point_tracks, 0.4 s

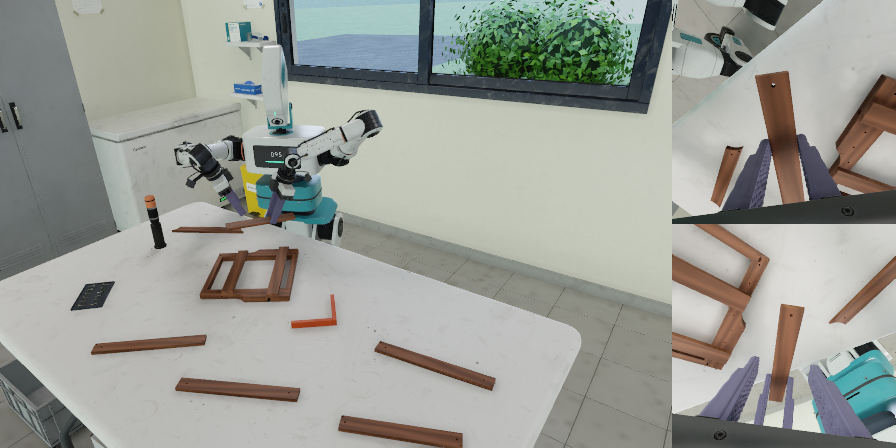R -354 -64 1750, 35 63 69, -41 -57 72, 66. L -247 -26 1841, -34 81 47, 41 58 -71, 35. Base. Camera 875, -4 -90 -44
0: (221.2, 182.9, 1.667)
1: (241.2, 211.9, 1.719)
2: (235.1, 199.2, 1.781)
10: (279.8, 189.8, 1.785)
11: (273.0, 220.3, 1.822)
12: (268.6, 212.1, 1.861)
base: (0.000, 0.000, 0.000)

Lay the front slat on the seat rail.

0: (215.7, 182.1, 1.675)
1: (235.7, 211.3, 1.725)
2: (230.7, 198.5, 1.788)
10: (275.5, 189.8, 1.786)
11: (268.0, 218.9, 1.829)
12: (265.2, 212.9, 1.858)
base: (0.000, 0.000, -0.169)
